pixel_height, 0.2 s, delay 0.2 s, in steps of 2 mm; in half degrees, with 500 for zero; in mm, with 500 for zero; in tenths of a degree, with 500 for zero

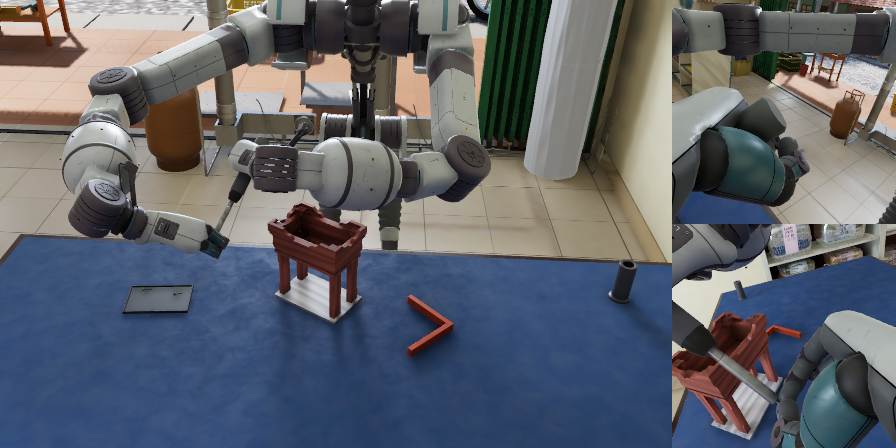R -255 821 1169, 32 73 61, 89 -1 -46, 0, tips 25 50 133, 28 65 135, 9 54 86. L -151 742 1336, 23 71 67, 87 16 -46, 0, tips 48 -80 126, 30 -52 81, 7 -50 81. Base. Camera 1803, 0 55 83, 100 0 0

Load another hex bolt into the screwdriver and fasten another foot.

R211243491t500503499i500496498m500500499 L266170531499500500500t497490492i502495489m500495493 B500500500
